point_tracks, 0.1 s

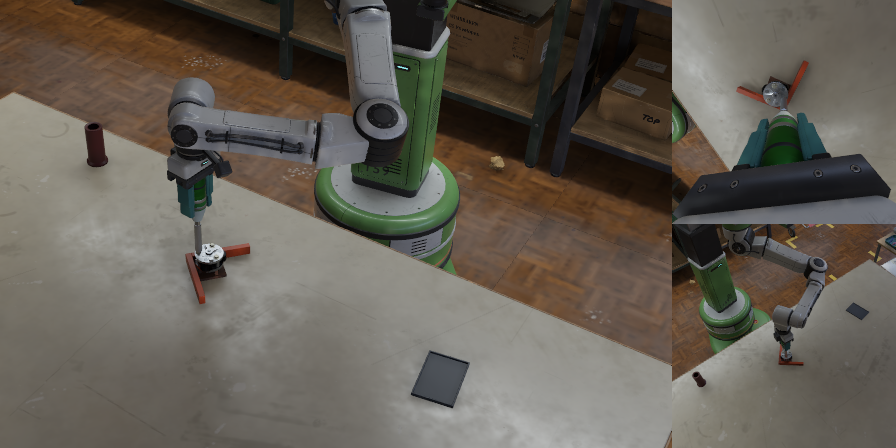R -265 -38 1898, -5 77 63, -60 48 -64, 37. Base. Camera 1349, 5 -78 -63
0: (192.9, 151.3, 1.823)
1: (205.4, 196.0, 1.917)
2: (184.7, 210.2, 1.880)
base: (0.000, 0.000, 0.000)

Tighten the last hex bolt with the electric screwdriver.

0: (191.8, 152.6, 1.825)
1: (203.1, 198.5, 1.916)
2: (186.1, 210.3, 1.886)
